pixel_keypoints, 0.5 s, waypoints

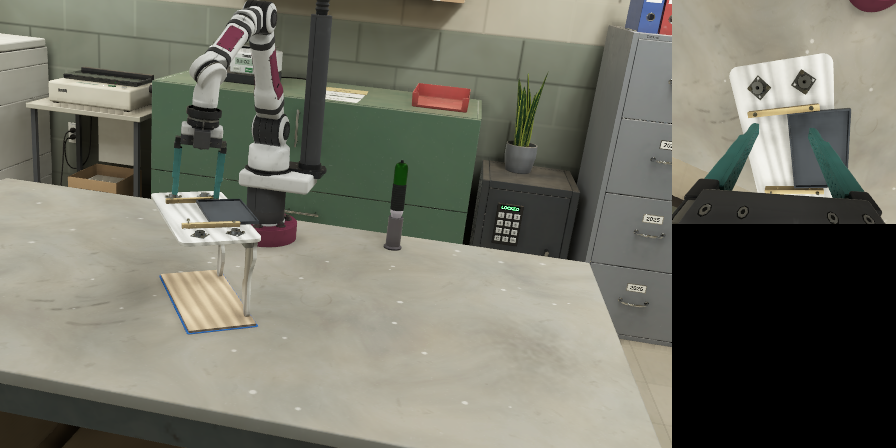R -289 -69 1518, -16 94 31, 97 9 22, 72. Camera 669, 9 -94 -32

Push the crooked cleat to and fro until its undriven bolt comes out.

R394372481370460477413458487
